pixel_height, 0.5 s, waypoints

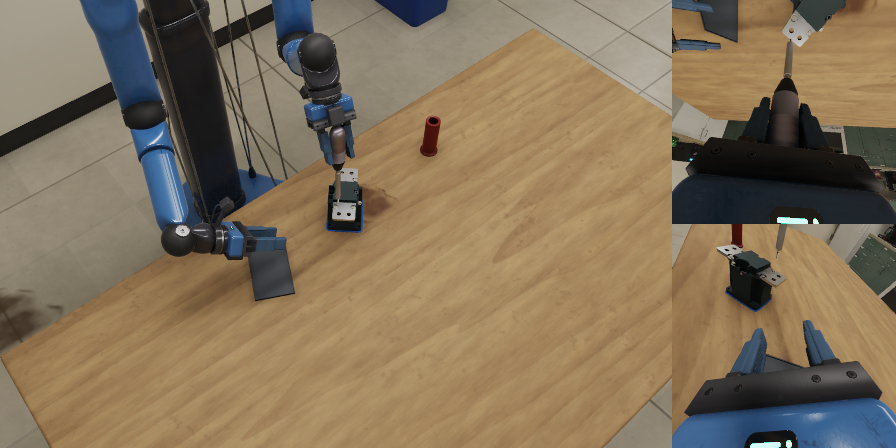R -146 1248 855, 89 38 26, 43 -47 -77, 53. L 1 1065 947, 20 86 -48, 92 1 40, 39. Base. Camera 1359, -1 81 58, 100 1 0

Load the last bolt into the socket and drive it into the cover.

R255240122438471524524 L359146267506498500462 B500500500
